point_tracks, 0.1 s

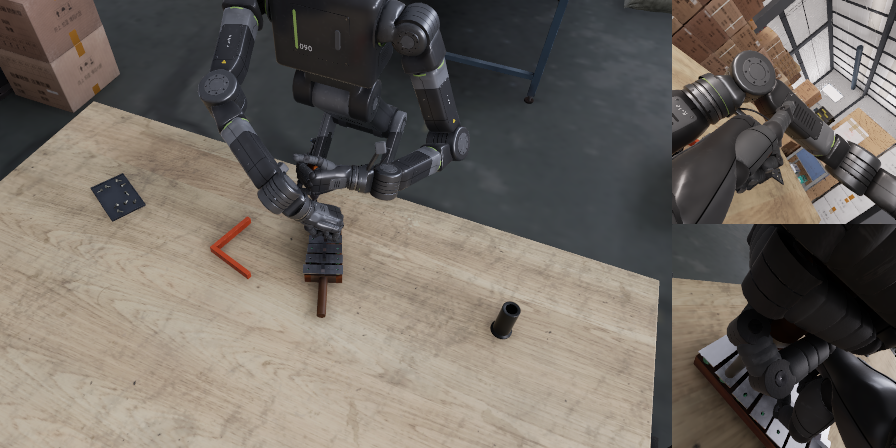R -25 30 1310, -1 64 77, 98 -16 15, 0, tips 18 40 105, 20 51 108, 7 44 64, -10 42 57, -22 41 52. L -96 -159 1245, -78 -54 32, 61 -54 59, 0, tips 65 -95 79, 22 -36 69, 5 -32 64, -11 -31 63, -30 -50 75. Base. Camera 1083, 1 -64 -77
0: (324.6, 202.7, 1.217)
1: (320.9, 235.8, 1.308)
2: (328.8, 234.5, 1.311)
3: (0.018, 0.040, 0.105)
4: (0.020, 0.051, 0.108)
5: (0.007, 0.044, 0.064)
6: (-0.010, 0.042, 0.057)
7: (-0.022, 0.041, 0.052)
10: (333.8, 181.5, 1.207)
11: (296.6, 153.2, 1.251)
12: (291.0, 157.1, 1.239)
13: (0.065, -0.095, 0.079)
14: (0.022, -0.036, 0.069)
15: (0.005, -0.032, 0.064)
16: (-0.011, -0.031, 0.063)
17: (-0.030, -0.050, 0.075)
base: (0.000, 0.000, 0.000)

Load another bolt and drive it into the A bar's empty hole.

3: (0.017, 0.042, 0.104)
4: (0.020, 0.048, 0.106)
6: (-0.010, 0.042, 0.058)
7: (-0.021, 0.041, 0.053)
10: (334.4, 181.4, 1.205)
11: (297.1, 153.2, 1.249)
12: (291.6, 157.1, 1.238)
13: (0.063, -0.096, 0.079)
14: (0.022, -0.037, 0.067)
15: (0.005, -0.034, 0.061)
16: (-0.011, -0.033, 0.060)
17: (-0.030, -0.050, 0.074)
